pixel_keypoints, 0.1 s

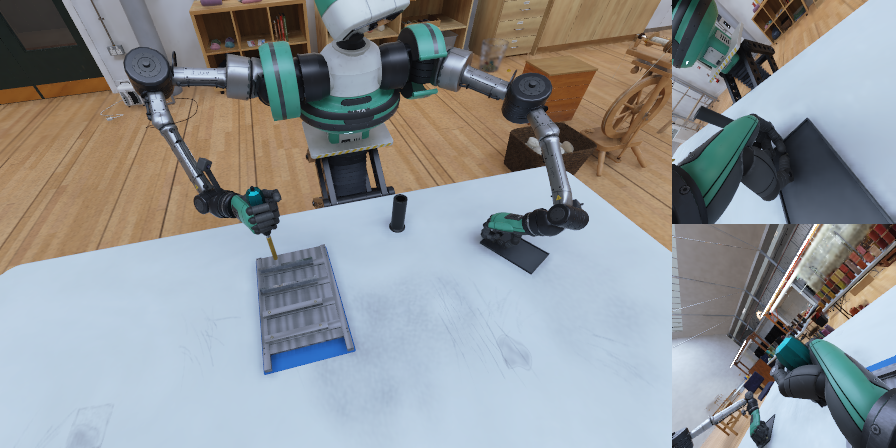R -105 -49 685, 98 -20 1, 12 57 -82, 0, tips 36 65 102, 20 36 71, 5 35 71, -9 29 68, -21 28 67. L 444 53 892, -7 70 71, 57 61 -55, 0, tips 17 -37 106, 19 -57 108, 6 -43 74, -10 -40 66, -21 -39 60. Base. Camera 694, -5 -70 -71

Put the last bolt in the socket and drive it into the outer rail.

R397480499451461500451468500t497509494i501507483m499510484r499513481l498511481 L674481503t500500500i500501500m500500500l500500500
